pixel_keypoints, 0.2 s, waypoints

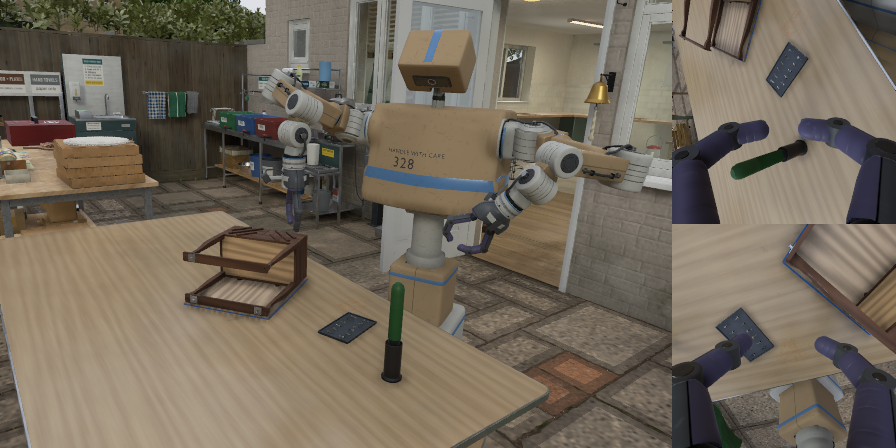R -115 -4 1363, -4 96 28, -30 -28 91, 56, tips 0 -37 146, 0 36 147. L 278 51 1212, -65 57 51, 75 57 33, 23, tips 0 20 130, 0 -20 130. Base. Camera 654, 4 -96 -28

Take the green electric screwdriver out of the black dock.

R456431501459503498453490504t500500500i500500500 L654486501621538502607521500t500500500i500500500 B502509512
